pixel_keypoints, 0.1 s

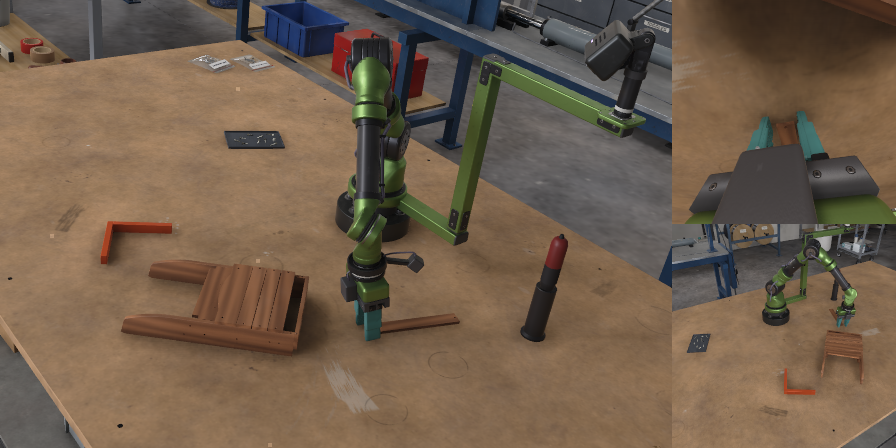R 59 187 1516, 3 83 55, -32 -51 79, 37. Camera 1696, 11 -85 -51

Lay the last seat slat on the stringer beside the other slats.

R532572501537666499525635502
